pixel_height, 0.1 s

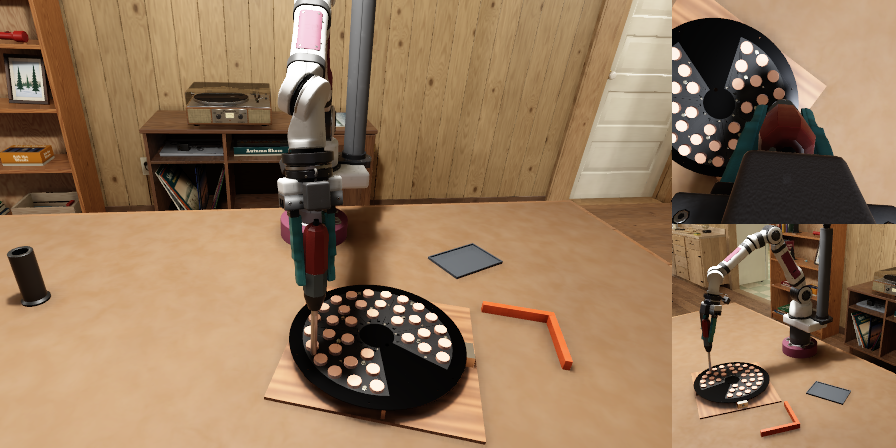R -14 338 502, 9 96 -26, -94 0 -33, 32. Camera 520, 2 46 89, 100 -4 0

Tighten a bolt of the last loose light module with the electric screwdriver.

R314272183501500501488
